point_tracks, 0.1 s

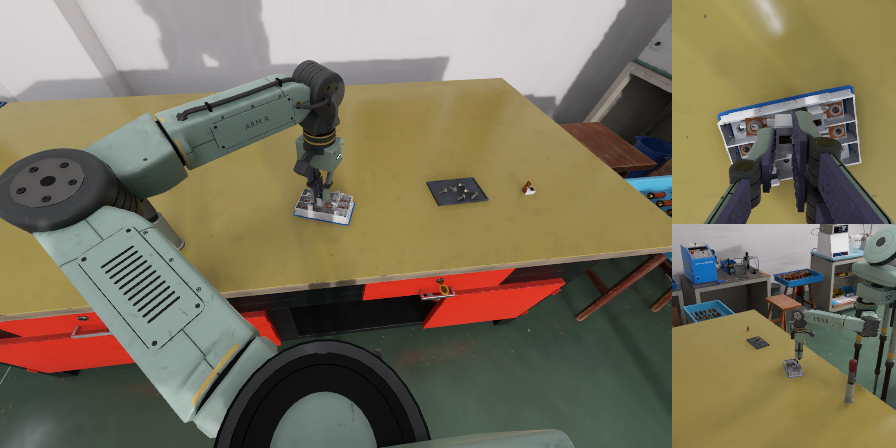R -35 -76 638, -2 62 78, -90 -35 26, 12. Base. Camera 540, 0 -63 -77
0: (319.0, 149.6, 0.544)
1: (326.3, 193.5, 0.634)
2: (314.7, 189.3, 0.642)
base: (0.000, 0.000, 0.000)

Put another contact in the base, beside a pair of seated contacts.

0: (330.4, 150.9, 0.553)
1: (334.0, 192.9, 0.645)
2: (326.1, 191.2, 0.648)
